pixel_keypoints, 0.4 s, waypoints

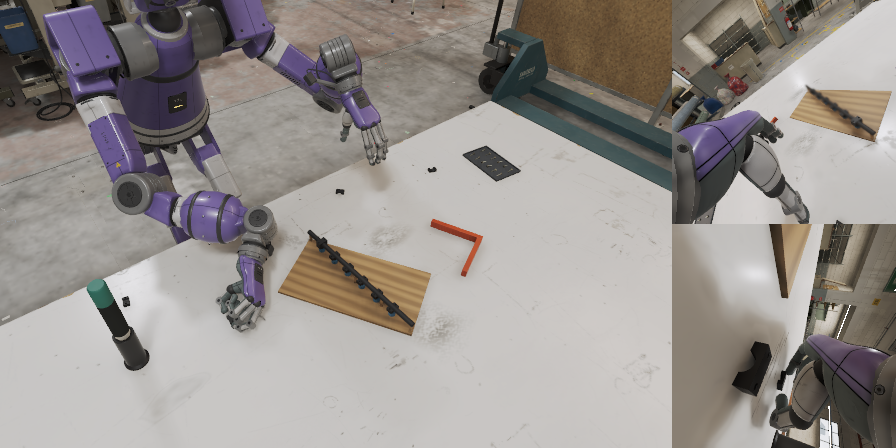R -233 205 983, -69 72 -4, 61 55 -57, 19, tips 17 23 107, 17 71 108, 6 44 74, -10 40 66. L 54 -183 1128, 0 72 69, -61 -55 57, 96, tips 15 12 123, 21 -106 124, 4 -106 125, -13 -107 122. Base. Camera 1596, 1 -72 -69

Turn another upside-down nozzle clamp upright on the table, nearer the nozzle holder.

R425575492381629490389644494t500500500i500500500m500500500r500500500 L523320499507370499537403499 B499499500
